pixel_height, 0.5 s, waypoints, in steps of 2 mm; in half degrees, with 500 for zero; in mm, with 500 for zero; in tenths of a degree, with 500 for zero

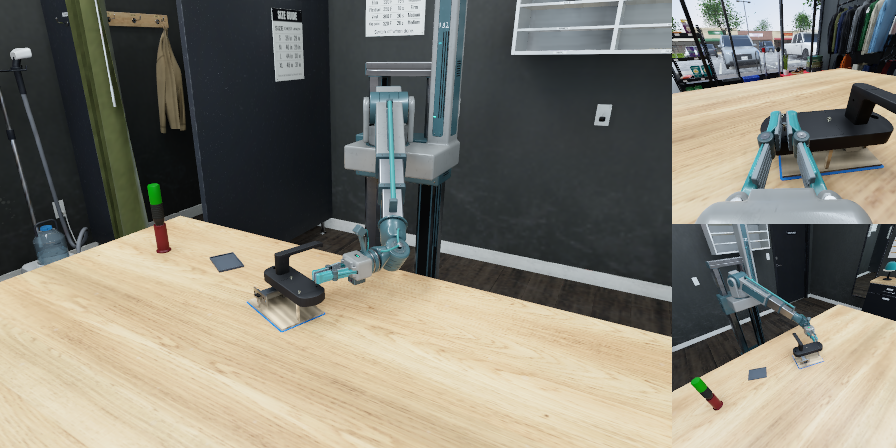R -47 513 996, -85 0 -53, -53 0 85, 6. Base. Camera 1378, -1 35 93, 100 2 0

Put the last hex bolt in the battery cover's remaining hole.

R319278428500500500494 B500501500
